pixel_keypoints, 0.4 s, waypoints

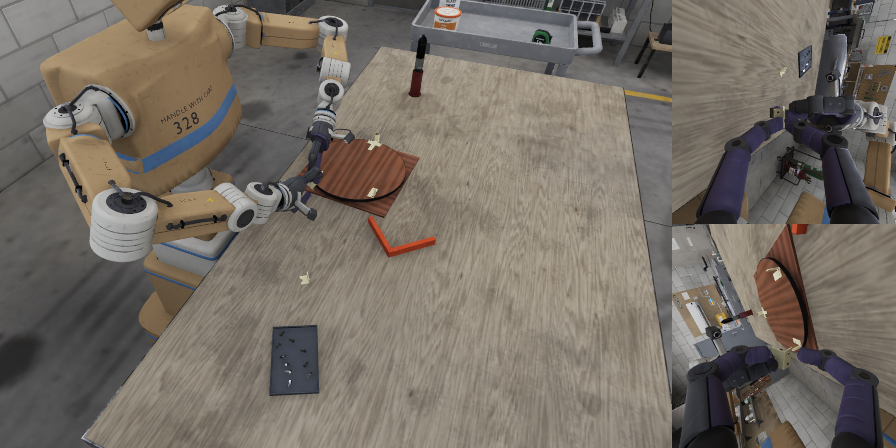R -56 -92 1081, 44 -21 87, -50 75 43, 28, tips 0 -23 130, 0 22 131. L -63 -117 1084, -20 95 -24, -5 -26 -96, 0, tips 0 7 145, 0 -6 146. Base. Camera 824, 1 -70 -71

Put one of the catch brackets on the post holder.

R441459461t500500500i500499500 L486364502476426504476430504t500490495i500514493
